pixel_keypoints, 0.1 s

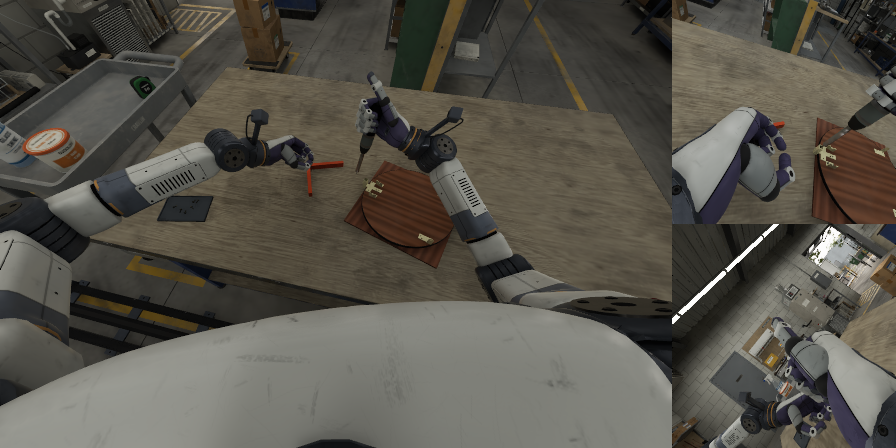R 34 -239 490, -93 15 -34, -26 -92 30, 0, tips 68 94 80, 22 37 67, 6 32 60, -11 29 57, -27 37 69. L -63 -167 620, 79 40 46, -4 79 -61, 0, tips 18 -37 106, 18 -57 108, 7 -44 74, -10 -40 66, -21 -39 59. Base. Camera 607, 0 -50 -87

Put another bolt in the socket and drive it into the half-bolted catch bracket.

R577340518532346546530336547t496502500i500501496m499504497r499502496l500501497 L451355443484406487484398486t500498499i501503499m500500497r500500497l500500498 B500500500
